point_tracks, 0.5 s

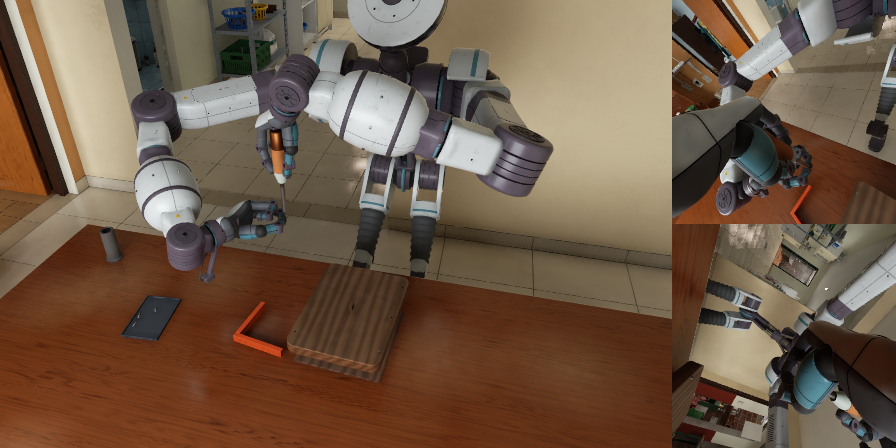R -119 -12 1316, 100 -2 7, -6 -64 76, 0, tips 24 51 133, 28 66 135, 9 55 83. L -126 -130 1235, 3 86 52, 63 38 -67, 25, tips 22 -34 153, 34 -79 154, 9 -79 154. Base. Camera 971, -2 -83 -56
0: (235.9, 219.0, 1.308)
1: (285.8, 220.8, 1.309)
2: (285.9, 215.5, 1.324)
3: (0.024, 0.051, 0.133)
4: (0.028, 0.066, 0.135)
5: (0.009, 0.055, 0.083)
10: (274.7, 115.3, 1.173)
11: (285.1, 168.9, 1.220)
12: (274.1, 162.7, 1.250)
13: (0.022, -0.034, 0.153)
14: (0.034, -0.079, 0.154)
15: (0.009, -0.079, 0.154)
base: (0.000, 0.000, 0.000)

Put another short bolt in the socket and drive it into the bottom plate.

0: (223.6, 221.2, 1.308)
1: (273.5, 223.4, 1.310)
2: (273.7, 218.3, 1.326)
3: (0.024, 0.053, 0.132)
4: (0.029, 0.064, 0.134)
10: (274.1, 123.2, 1.145)
11: (282.7, 176.5, 1.198)
12: (274.7, 172.2, 1.217)
13: (0.024, -0.059, 0.145)
14: (0.032, -0.067, 0.150)
15: (0.009, -0.070, 0.150)
